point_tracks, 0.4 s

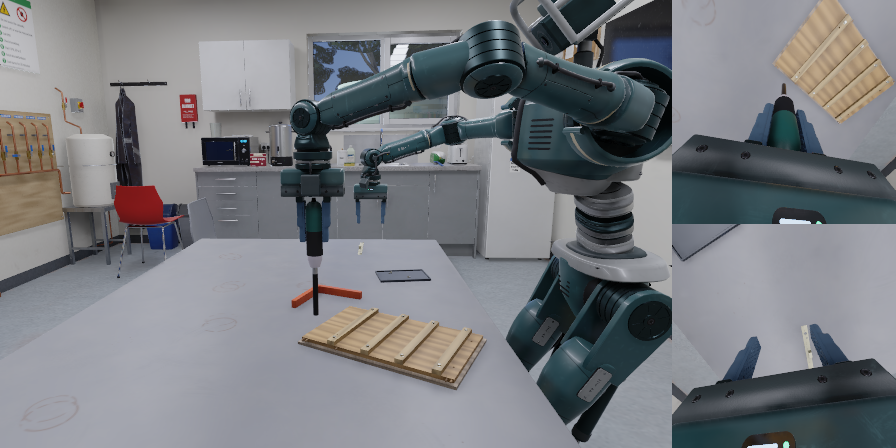R 118 -14 1479, 1 98 19, -99 -1 11, 70. L -40 20 800, 1 98 18, 100 0 -8, 30. Base. Camera 404, -1 -98 -19
0: (369.8, 183.5, 1.456)
1: (383.0, 218.9, 1.474)
2: (356.4, 218.6, 1.484)
10: (312.1, 168.2, 0.778)
11: (327.0, 234.0, 0.798)
12: (299.9, 233.9, 0.802)
base: (0.000, 0.000, 0.000)

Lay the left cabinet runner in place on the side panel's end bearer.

0: (369.9, 183.4, 1.456)
1: (383.0, 218.9, 1.474)
2: (356.5, 218.6, 1.484)
10: (312.2, 167.7, 0.777)
11: (318.9, 233.5, 0.799)
12: (308.1, 233.5, 0.800)
base: (0.025, -0.060, -0.003)
